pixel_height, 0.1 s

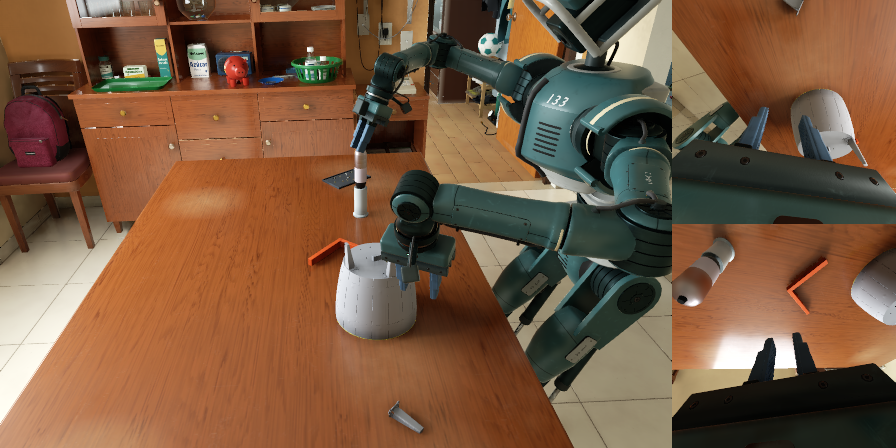R 47 447 1239, -38 91 -18, 42 0 -91, 25. L 131 515 708, 12 96 26, -89 -2 46, 44. Base. Camera 716, -1 48 88, 100 3 0

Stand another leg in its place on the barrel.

R357145270 L421300187486525509500 B500500500
